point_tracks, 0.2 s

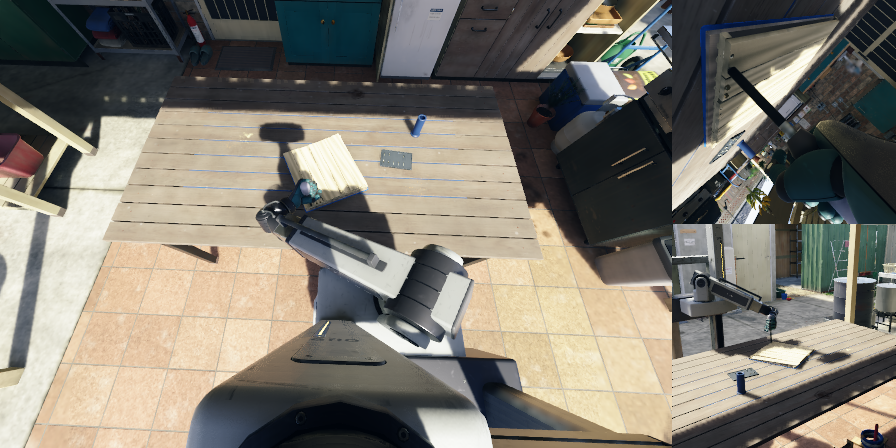R -46 -125 844, 99 -12 8, -15 -85 51, 0, tips 36 65 102, 19 32 74, 5 29 74, -8 26 69, -20 27 70. Base. Camera 884, 0 -36 -93
0: (290.8, 193.5, 0.834)
1: (323.1, 191.9, 0.839)
2: (322.5, 187.8, 0.850)
3: (0.036, 0.065, 0.102)
4: (0.019, 0.032, 0.074)
5: (0.005, 0.029, 0.074)
6: (-0.008, 0.026, 0.069)
7: (-0.020, 0.027, 0.070)
base: (0.000, 0.000, 0.000)

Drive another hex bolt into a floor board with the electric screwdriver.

0: (290.8, 193.2, 0.833)
1: (323.1, 191.8, 0.839)
2: (322.5, 187.7, 0.849)
3: (0.034, 0.069, 0.100)
4: (0.019, 0.031, 0.073)
5: (0.005, 0.029, 0.073)
6: (-0.009, 0.029, 0.052)
7: (-0.018, 0.026, 0.050)
